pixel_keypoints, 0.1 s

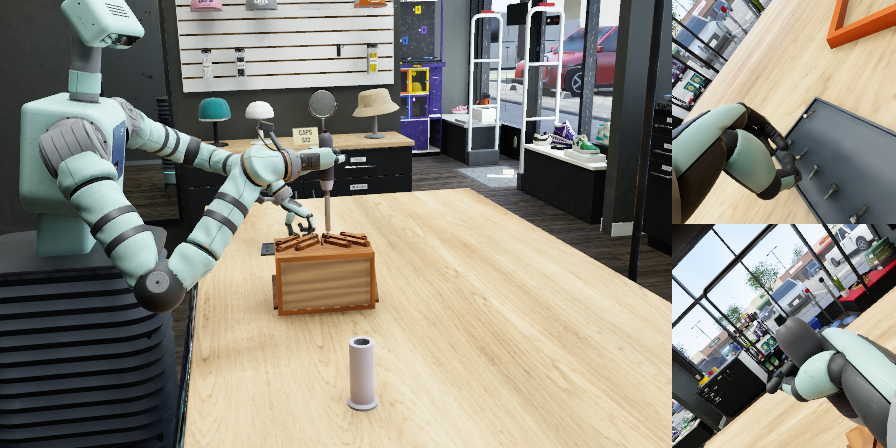R -2 -154 1379, 38 -24 89, 93 8 -37, 0, tips 11 46 97, 17 25 96, 5 35 64. L -97 41 1809, 2 97 22, -99 -1 15, 0, tips 15 -30 91, 15 -49 92, 6 -36 62. Base. Camera 543, -3 -96 -27

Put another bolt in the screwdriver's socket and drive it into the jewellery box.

R475402500494390500503391500t509513493i501493495m500500497 L463457500t500500500i500500500m499500500 B500500500
